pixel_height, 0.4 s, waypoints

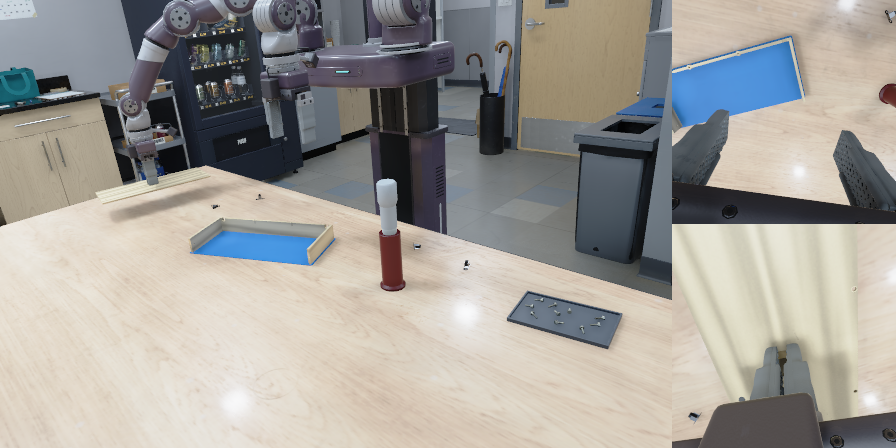R -589 408 1438, 0 100 0, -53 0 85, 7. L -111 220 1013, 1 100 1, 68 0 -74, 94. Base. Camera 487, -4 39 92, 99 10 0

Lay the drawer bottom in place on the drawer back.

R166178101506526489493 L315191164499500500500 B500500500
